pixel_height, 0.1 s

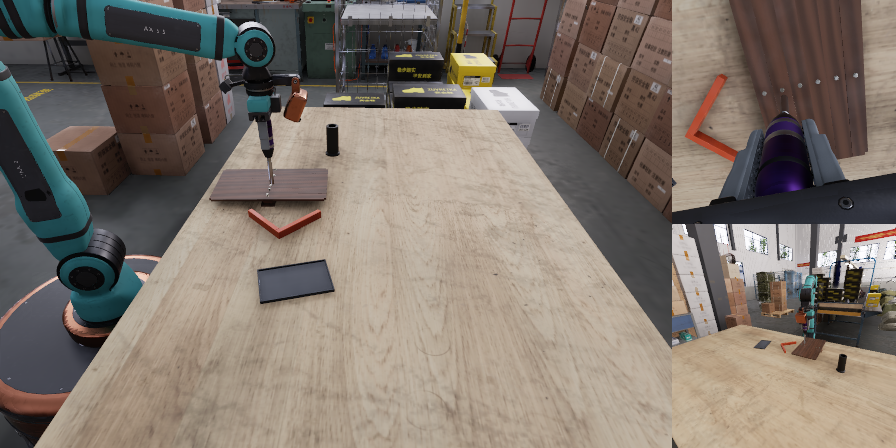R -180 407 936, 0 100 0, -1 0 100, 33. Base. Camera 572, -1 58 82, 100 1 0

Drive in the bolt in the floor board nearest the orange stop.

R265140166500500500467 B500500500
